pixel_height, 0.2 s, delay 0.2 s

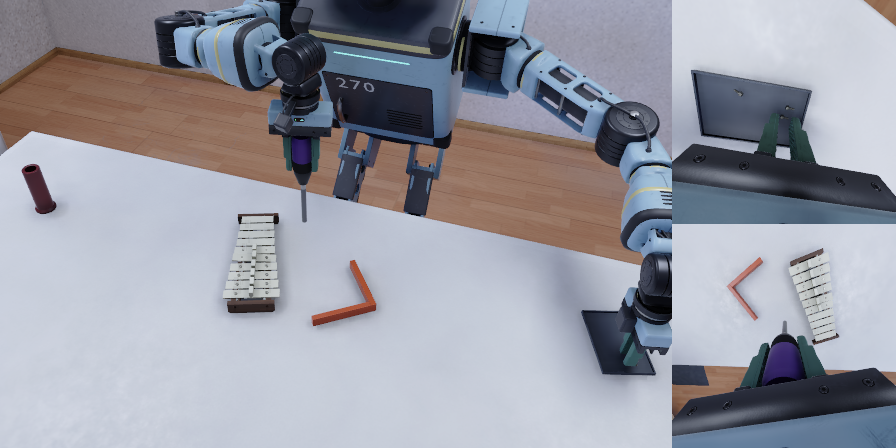R -63 697 953, -1 100 -5, -100 -1 7, 37. L 538 939 695, 0 100 0, -9 0 -100, 16. Base. Camera 965, 0 67 75, 100 0 0

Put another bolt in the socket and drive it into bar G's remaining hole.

R301162269500500500464 L628356015
